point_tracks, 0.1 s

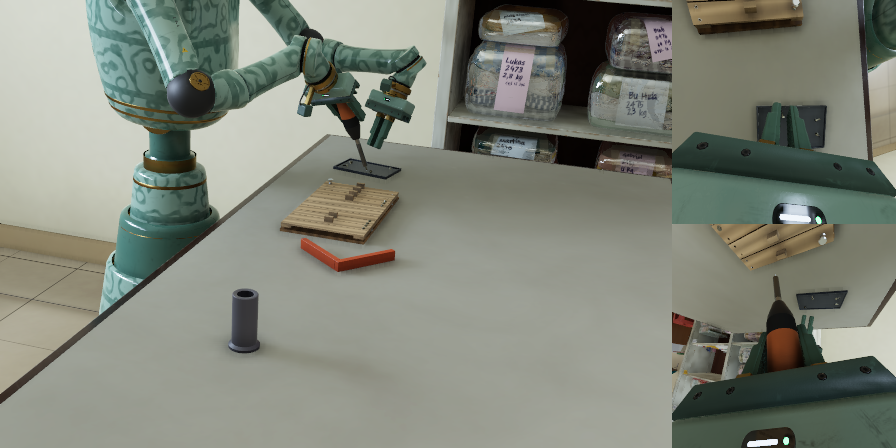R 35 -243 1986, 48 51 71, -83 1 55, 37. L 97 -201 2179, -38 92 7, -76 -35 54, 11. Base. Camera 643, 6 -94 -34
0: (324.7, 81.4, 1.900)
1: (361.6, 113.8, 1.970)
2: (340.2, 115.8, 2.002)
10: (392.8, 96.1, 2.170)
11: (369.3, 139.7, 2.187)
12: (379.1, 143.4, 2.170)
base: (0.000, 0.000, 0.000)

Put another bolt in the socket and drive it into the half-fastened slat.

0: (340.2, 79.9, 1.888)
1: (367.3, 117.4, 1.964)
2: (359.8, 117.4, 1.976)
10: (392.3, 96.6, 2.182)
11: (372.8, 141.7, 2.204)
12: (383.4, 145.0, 2.190)
